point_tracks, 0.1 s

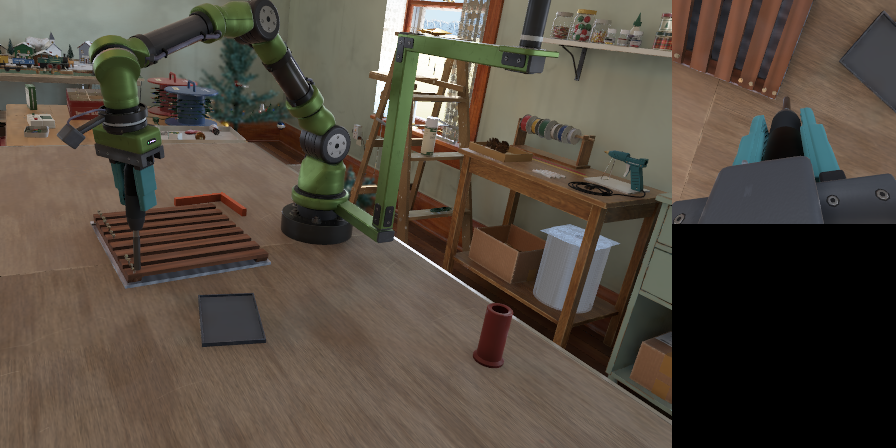R -323 -42 880, -3 87 49, 90 24 -37, 32. Camera 476, 11 -93 -36
0: (124.9, 126.8, 0.821)
1: (124.8, 193.7, 0.890)
2: (149.1, 200.8, 0.871)

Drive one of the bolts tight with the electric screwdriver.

0: (125.1, 126.2, 0.821)
1: (132.1, 195.3, 0.884)
2: (141.5, 198.0, 0.876)
